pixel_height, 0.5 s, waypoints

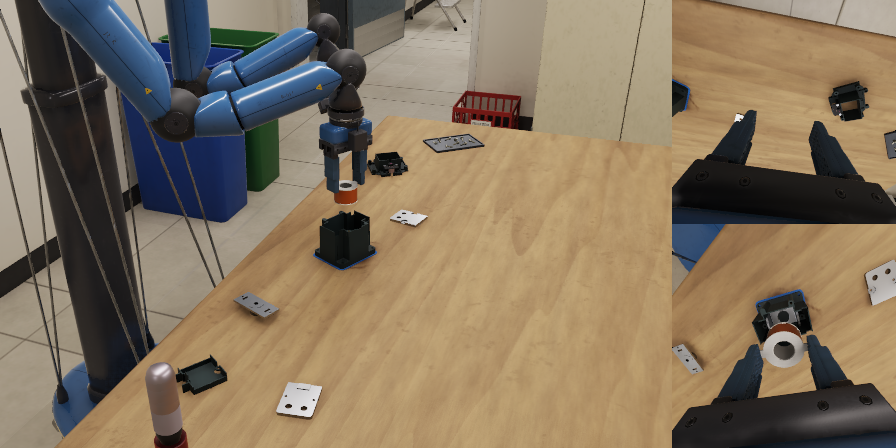R 11 572 1288, -1 100 -1, 79 1 62, 55. L 22 563 1599, 25 96 -10, 39 0 92, 66. Base. Camera 737, -1 46 89, 100 2 0

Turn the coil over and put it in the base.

R344203116501491500490 L348123174 B500500500
